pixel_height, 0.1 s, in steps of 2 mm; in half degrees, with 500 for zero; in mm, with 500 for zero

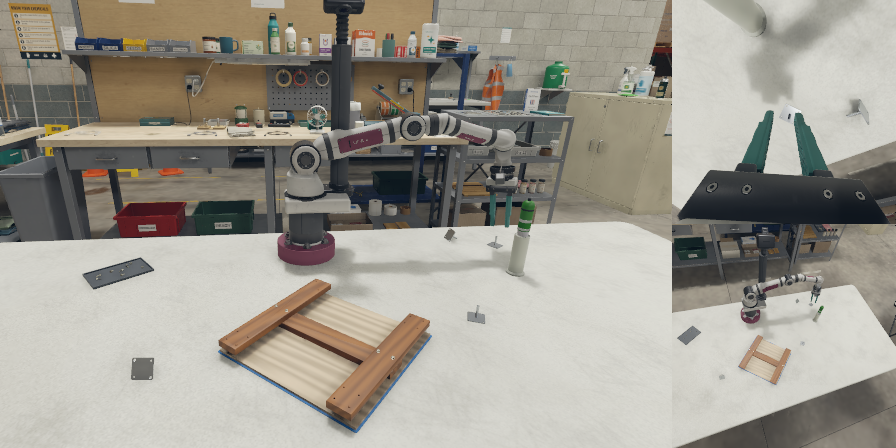R 506 430 1143, 9 99 -7, -86 11 50, 30. Camera 1278, 1 36 93, 100 -2 0

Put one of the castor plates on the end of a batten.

R498223419515506501500
